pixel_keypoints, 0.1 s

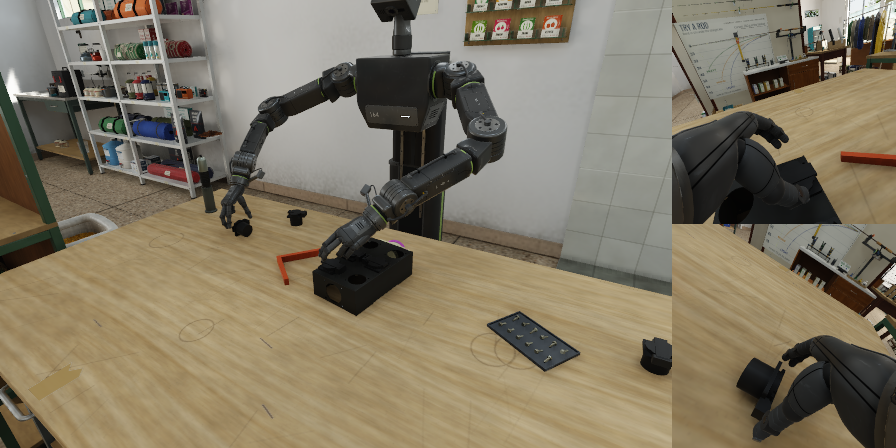R -324 -12 1328, 22 93 29, -62 36 -70, 80, tips 12 -7 104, 20 86 105, 6 86 105, -9 34 55, -18 33 50. L -7 67 956, -46 67 57, 65 -19 74, 57, tips 12 -4 104, 20 -74 105, 6 -75 105, -9 -34 55, -17 -33 50. Base. Camera 577, -5 -91 -42

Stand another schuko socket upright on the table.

R395448503415492503392507503t500500500m500500500l500500500 L521489500505535497487545503t500500500i500500500m500500500r500500500l500500500 B500500500
